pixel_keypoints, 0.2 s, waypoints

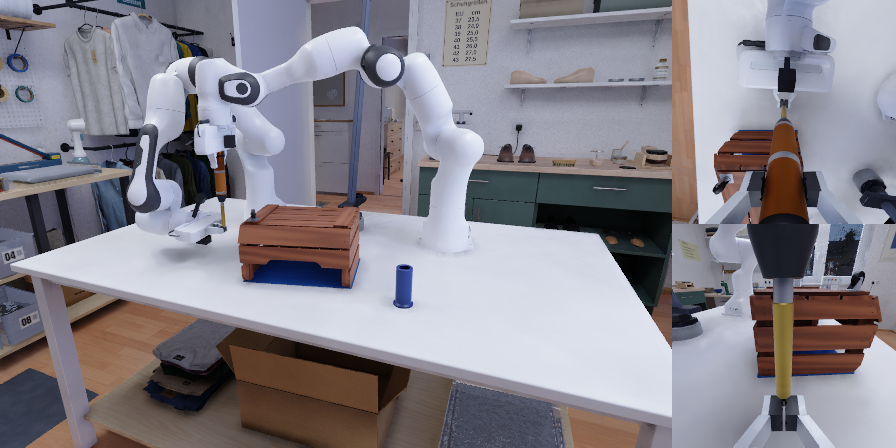R -356 17 1244, 97 12 -20, -22 28 -93, 2. L -348 -181 1183, -1 96 29, 17 -29 94, 31. Camera 468, -1 -96 -29

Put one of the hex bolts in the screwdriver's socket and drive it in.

R351499500388503503383507496 L379346501384408488381409513
